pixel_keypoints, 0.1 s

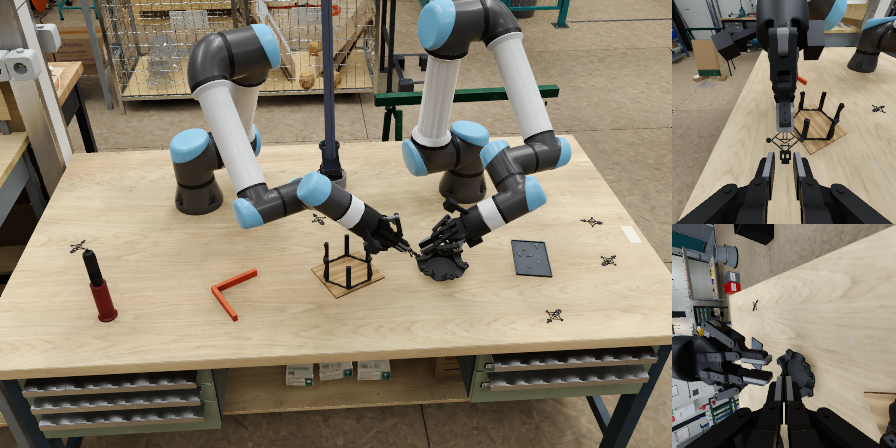R 158 50 1569, 77 47 44, -64 63 44, 2. L 232 54 1575, -84 46 29, -5 -60 80, 20. Camera 1168, -1 -79 -61

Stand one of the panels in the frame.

R528487504561524509557528506 L649494494605521495607536495
